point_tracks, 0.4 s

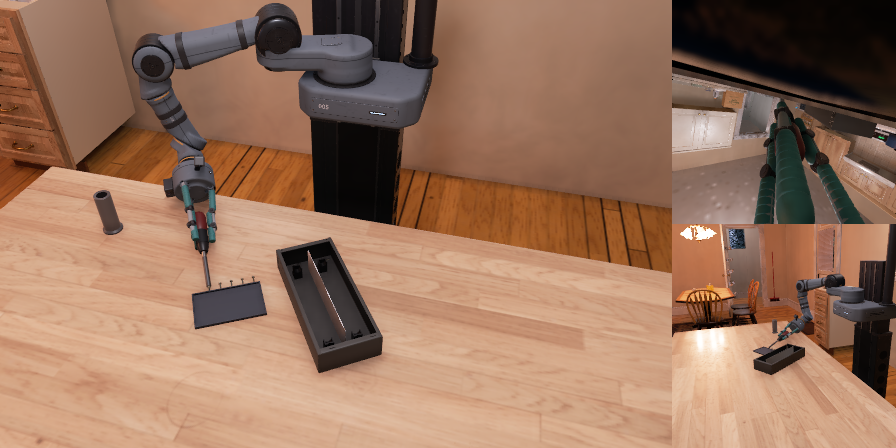R -310 34 1281, 24 82 -52, 45 38 81, 32. Base. Camera 886, -1 -77 -64
0: (195.0, 196.3, 1.343)
1: (193.3, 233.5, 1.260)
2: (207.7, 241.6, 1.301)
base: (0.000, 0.000, 0.000)

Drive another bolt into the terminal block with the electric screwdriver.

0: (195.1, 197.3, 1.340)
1: (198.0, 237.4, 1.270)
2: (203.6, 240.5, 1.286)
